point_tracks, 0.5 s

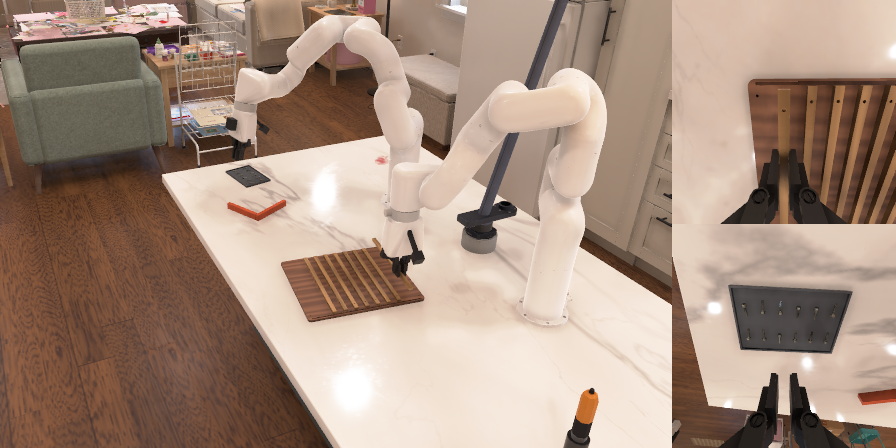R -332 -243 2218, -20 91 36, 64 40 -66, 11. L 165 109 1689, -2 87 49, -95 14 -29, 9. Camera 1740, 2 -87 -49
0: (242.5, 117.1, 2.175)
1: (234.7, 149.8, 2.228)
2: (239.7, 152.9, 2.207)
10: (402.4, 224.8, 1.630)
11: (393.9, 266.1, 1.684)
12: (404.1, 264.4, 1.693)

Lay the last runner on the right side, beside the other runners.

0: (242.1, 120.6, 2.184)
1: (234.1, 153.1, 2.238)
2: (239.1, 156.2, 2.217)
10: (402.2, 226.0, 1.632)
11: (395.0, 266.9, 1.688)
12: (402.2, 265.7, 1.694)
